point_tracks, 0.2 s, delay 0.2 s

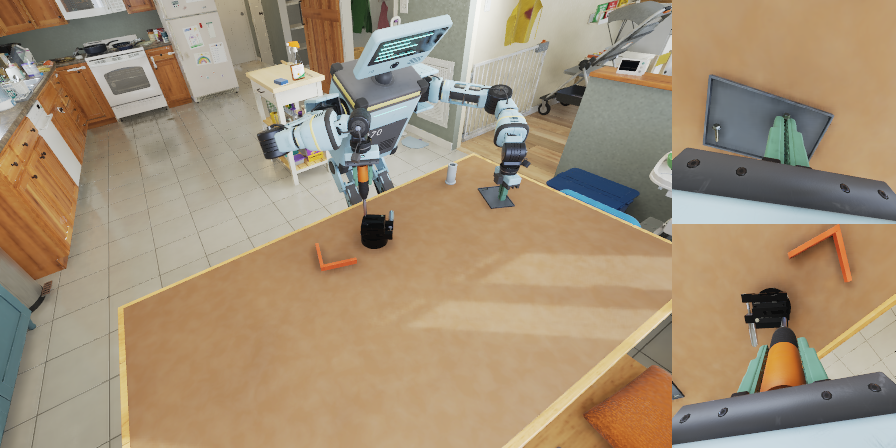R 94 -148 1124, 11 78 62, -99 7 8, 36. L 693 -113 1361, 11 77 63, 13 61 -78, 3. Base. Camera 1617, -11 -77 -63
0: (360.2, 148.1, 1.049)
1: (370.4, 179.4, 1.121)
2: (354.1, 180.8, 1.126)
10: (507.2, 170.9, 1.286)
11: (502.3, 197.4, 1.352)
12: (499.4, 194.4, 1.370)
base: (0.000, 0.000, 0.000)

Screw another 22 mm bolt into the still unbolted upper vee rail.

0: (360.1, 149.2, 1.051)
1: (365.2, 180.8, 1.125)
2: (359.4, 181.3, 1.127)
10: (507.2, 167.6, 1.275)
11: (501.8, 194.4, 1.342)
12: (499.0, 191.9, 1.358)
